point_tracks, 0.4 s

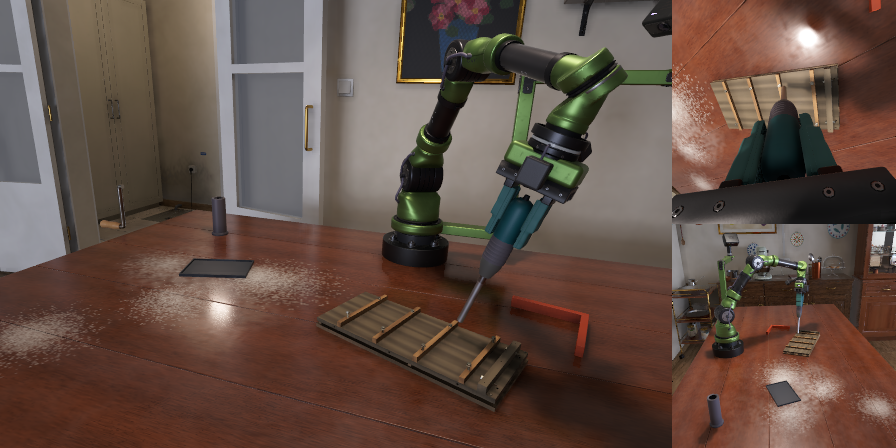R 249 11 590, -28 86 43, 71 49 -51, 34. Camera 371, 3 -96 -27
0: (549.1, 153.5, 0.539)
1: (490.2, 221.8, 0.604)
2: (524.7, 240.2, 0.576)

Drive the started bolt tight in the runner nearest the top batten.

0: (531.3, 137.3, 0.550)
1: (497.0, 218.7, 0.597)
2: (528.3, 226.3, 0.570)
